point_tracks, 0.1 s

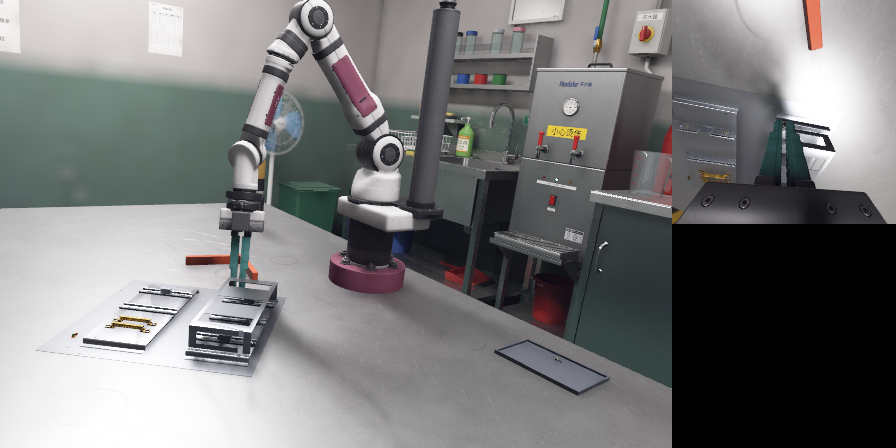R -188 110 986, -8 100 1, 99 8 8, 5. Camera 376, 10 -97 -22
0: (241.5, 218.2, 0.985)
1: (230.2, 280.3, 0.985)
2: (243.3, 281.1, 0.987)

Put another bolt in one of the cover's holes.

0: (241.6, 219.8, 0.984)
1: (231.4, 282.0, 0.985)
2: (242.1, 282.7, 0.987)
